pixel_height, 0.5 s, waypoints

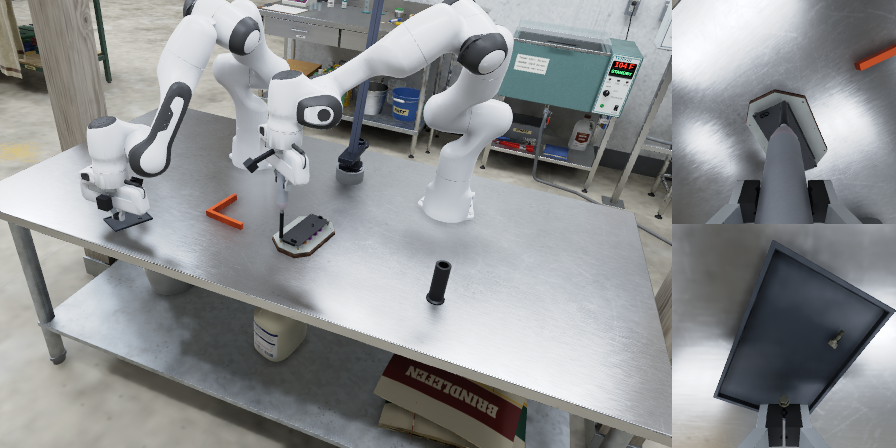R -554 811 1226, 0 100 -1, 94 0 -34, 2. L -86 636 1176, -1 100 -1, -56 0 83, 32. Camera 842, 5 54 84, 100 -8 0

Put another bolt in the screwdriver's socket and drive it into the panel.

R132199088494530474498 L277177205486500491468
